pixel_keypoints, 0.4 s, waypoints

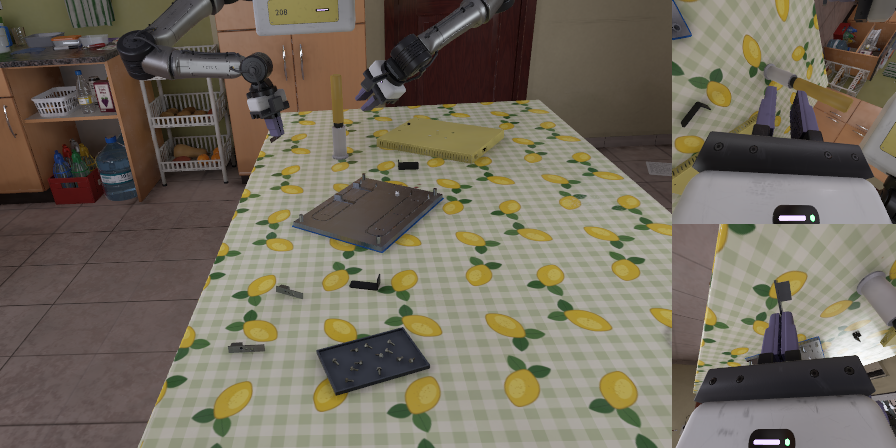R -162 -254 1478, 25 89 38, 71 -44 55, 1. L 76 -313 1380, -57 46 68, -47 -86 20, 21. Base. Camera 571, -6 -88 -47

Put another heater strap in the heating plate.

R435289463457350468462346459 L550282515513308510521329518 B500500500
